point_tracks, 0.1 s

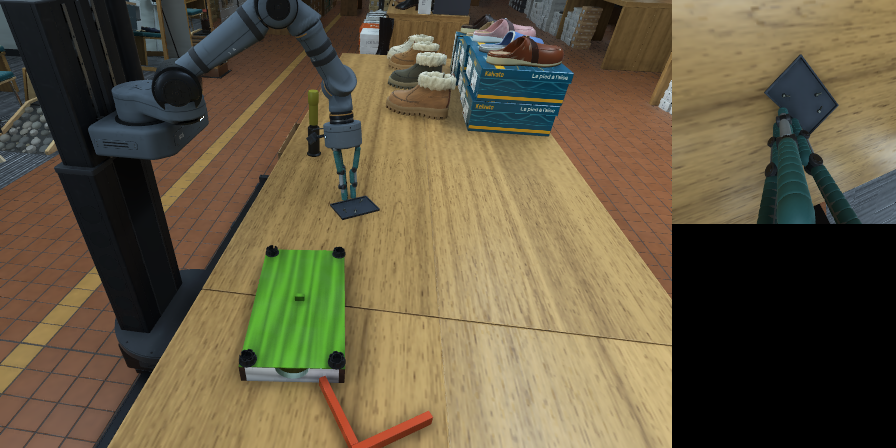R 32 -85 1165, 8 92 37, 42 30 -85, 16. Base. Camera 610, 2 -82 -57
0: (343.2, 150.7, 1.121)
1: (343.6, 191.3, 1.181)
2: (349.3, 194.4, 1.150)
base: (0.000, 0.000, 0.000)

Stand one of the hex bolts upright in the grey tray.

0: (343.6, 151.7, 1.118)
1: (344.0, 192.3, 1.178)
2: (349.8, 195.5, 1.147)
